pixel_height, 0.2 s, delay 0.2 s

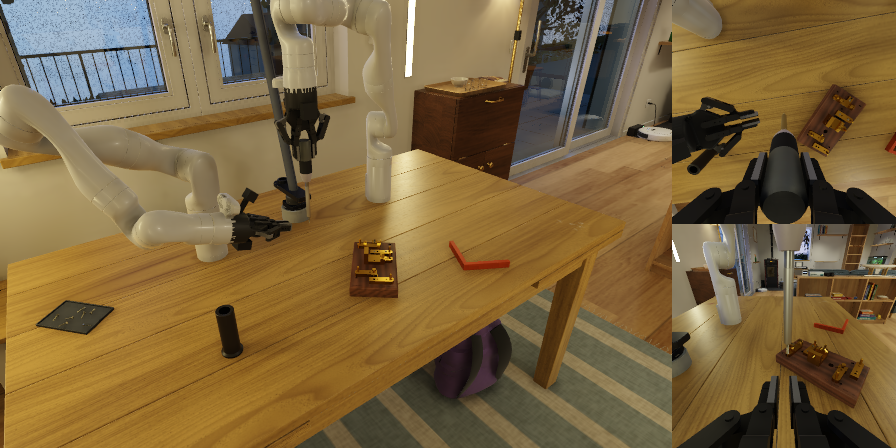R -155 507 930, 78 29 55, 58 0 -82, 10. L -86 322 976, 0 100 -2, 90 1 43, 31. Camera 687, -1 48 88, 100 3 0

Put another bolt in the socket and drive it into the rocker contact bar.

R251233171486492518500 L335155333500500500469
